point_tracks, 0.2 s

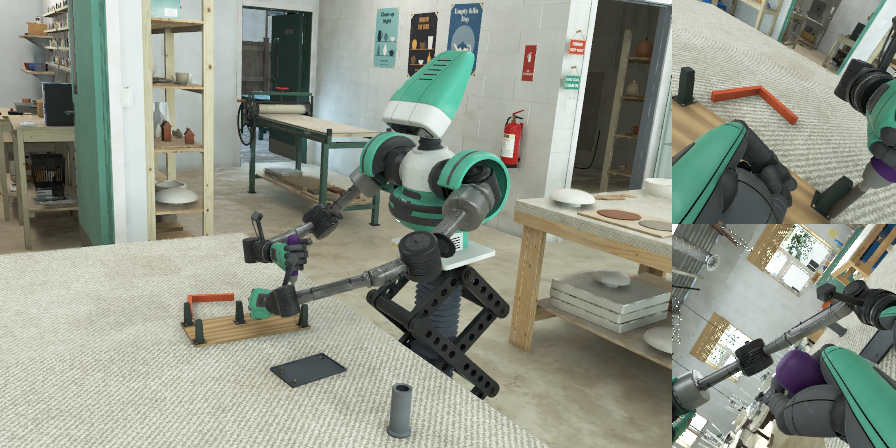R -54 66 1694, 100 -6 -4, -3 16 -99, 0, tips 35 63 103, 19 35 71, 5 36 68, -9 33 63, -22 32 60. L -167 210 1660, 22 29 93, 96 11 -27, 0, tips 21 -44 81, 17 -47 124, 6 -43 74, -10 -40 66, -22 -39 60. Base. Camera 686, 5 -97 -25
0: (271.4, 250.0, 1.699)
1: (315.3, 246.6, 1.704)
2: (314.9, 248.1, 1.684)
3: (0.035, 0.063, 0.103)
4: (0.019, 0.035, 0.071)
5: (0.005, 0.036, 0.068)
6: (-0.009, 0.033, 0.063)
7: (-0.022, 0.032, 0.060)
10: (257.3, 293.3, 1.549)
11: (276.1, 302.3, 1.658)
12: (269.1, 301.2, 1.663)
13: (0.021, -0.044, 0.081)
14: (0.017, -0.047, 0.124)
15: (0.006, -0.043, 0.074)
16: (-0.010, -0.040, 0.066)
17: (-0.022, -0.039, 0.060)
base: (0.000, 0.000, 0.000)

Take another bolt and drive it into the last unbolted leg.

0: (272.0, 249.3, 1.698)
1: (316.0, 246.2, 1.703)
2: (315.6, 247.6, 1.684)
3: (0.034, 0.065, 0.102)
4: (0.021, 0.045, 0.054)
5: (0.006, 0.045, 0.057)
6: (-0.011, 0.045, 0.055)
7: (-0.022, 0.042, 0.048)
10: (257.3, 293.3, 1.549)
11: (276.1, 302.2, 1.658)
12: (269.1, 301.1, 1.663)
14: (0.017, -0.048, 0.125)
